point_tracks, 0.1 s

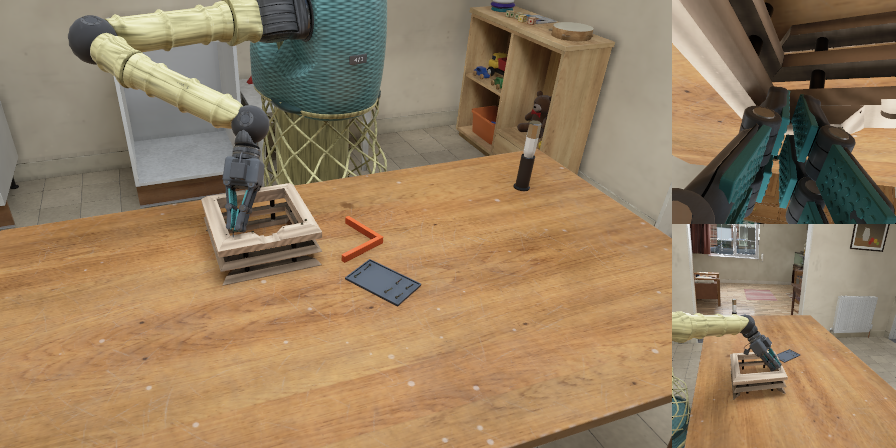R -223 -3 1272, -11 99 -12, 98 10 -14, 6. Base. Camera 816, 1 -84 -54
0: (243.0, 169.7, 1.286)
1: (230.3, 221.2, 1.274)
2: (241.5, 222.3, 1.270)
base: (0.000, 0.000, 0.000)

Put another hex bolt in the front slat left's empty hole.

0: (242.9, 169.9, 1.287)
1: (230.5, 221.4, 1.275)
2: (241.2, 222.5, 1.271)
